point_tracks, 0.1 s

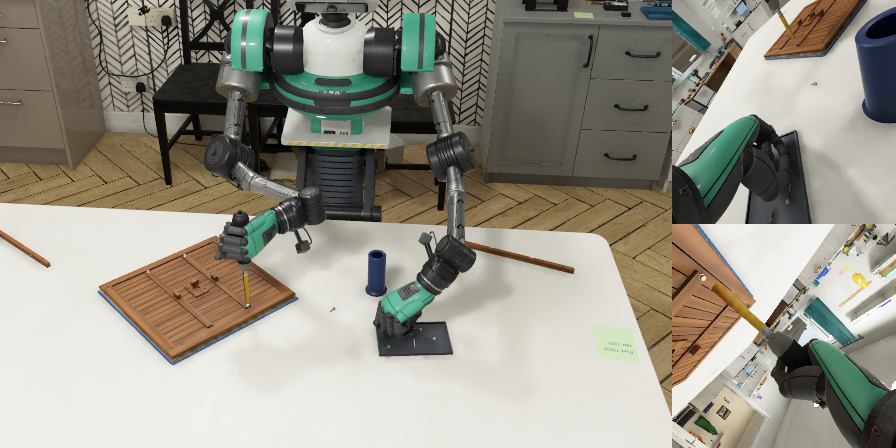R -252 38 1533, -99 -2 11, -10 66 -75, 0, tips 36 65 102, 20 37 69, 6 35 70, -9 30 67, -21 28 66. L 120 228 1567, -5 85 52, 95 -12 28, 0, tips 18 -39 105, 19 -51 108, 6 -43 67, -10 -40 60, -21 -40 54. Base. Camera 1027, 0 -85 -53
0: (268.5, 243.5, 1.520)
1: (211.2, 238.6, 1.541)
2: (209.0, 245.4, 1.526)
3: (0.036, 0.065, 0.102)
4: (0.020, 0.037, 0.069)
5: (0.006, 0.035, 0.070)
6: (-0.009, 0.030, 0.067)
7: (-0.021, 0.028, 0.066)
10: (398.6, 286.5, 1.504)
11: (397.8, 332.7, 1.569)
12: (388.8, 334.2, 1.564)
13: (0.018, -0.039, 0.105)
14: (0.019, -0.051, 0.108)
15: (0.006, -0.043, 0.067)
16: (-0.010, -0.040, 0.060)
17: (-0.021, -0.040, 0.054)
base: (0.000, 0.000, 0.000)

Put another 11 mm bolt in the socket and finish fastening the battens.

0: (268.6, 243.1, 1.519)
1: (211.3, 238.6, 1.541)
2: (209.1, 245.3, 1.526)
3: (0.034, 0.070, 0.099)
4: (0.019, 0.043, 0.055)
5: (0.006, 0.043, 0.057)
6: (-0.010, 0.040, 0.051)
7: (-0.023, 0.040, 0.047)
10: (398.5, 286.4, 1.503)
11: (397.8, 332.5, 1.569)
12: (388.8, 334.1, 1.563)
13: (0.018, -0.042, 0.104)
14: (0.020, -0.047, 0.106)
15: (0.006, -0.044, 0.065)
16: (-0.010, -0.041, 0.059)
17: (-0.021, -0.041, 0.053)
